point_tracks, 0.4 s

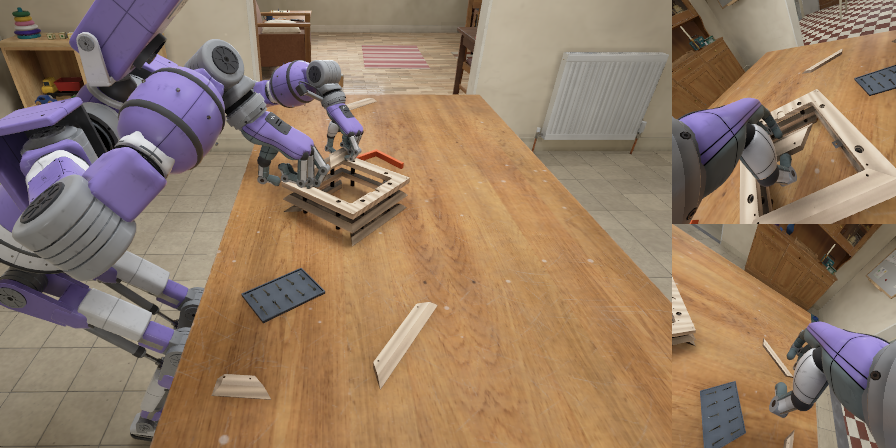R -73 -59 744, 0 83 56, 99 9 -13, 26, tips 16 18 106, 16 75 107, 6 44 74, -10 40 66. L 11 -169 1144, -14 89 44, -76 -38 52, 16, tips 17 -25 107, 17 -69 107, 6 -45 62, -10 -43 55. Base. Camera 638, 1 -83 -56
0: (287.9, 120.1, 0.677)
1: (278.7, 187.0, 0.747)
2: (305.2, 189.1, 0.741)
3: (0.016, 0.018, 0.106)
4: (0.016, 0.075, 0.107)
5: (0.006, 0.044, 0.074)
6: (-0.010, 0.040, 0.066)
10: (346.4, 112.6, 1.091)
11: (334.0, 156.3, 1.154)
12: (344.7, 160.6, 1.135)
13: (0.017, -0.025, 0.107)
14: (0.017, -0.069, 0.107)
15: (0.006, -0.045, 0.062)
16: (-0.010, -0.043, 0.055)
base: (0.000, 0.000, 0.000)

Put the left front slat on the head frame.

0: (287.8, 120.0, 0.677)
1: (278.6, 186.9, 0.747)
2: (305.3, 189.0, 0.741)
6: (-0.010, 0.041, 0.065)
10: (346.3, 112.6, 1.092)
11: (336.2, 157.1, 1.150)
12: (342.5, 159.7, 1.139)
13: (0.017, -0.032, 0.105)
14: (0.018, -0.061, 0.104)
base: (0.019, -0.056, 0.001)
